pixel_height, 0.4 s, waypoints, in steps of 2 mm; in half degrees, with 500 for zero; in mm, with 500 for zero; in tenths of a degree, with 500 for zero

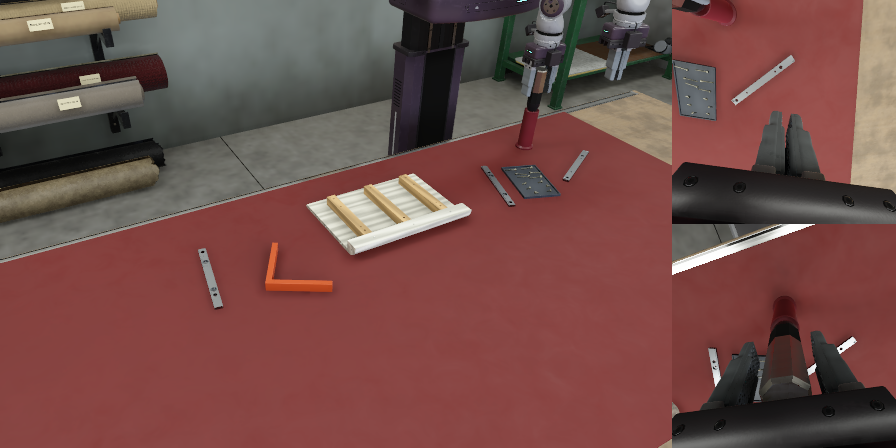R 544 609 1491, 0 100 0, 92 0 39, 56. L 700 537 1414, 2 100 -2, 99 -1 16, 7. Base. Camera 1543, 1 58 81, 100 -1 0

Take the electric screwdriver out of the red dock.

R534092460500500499500 L612073503500500500501 B500500500
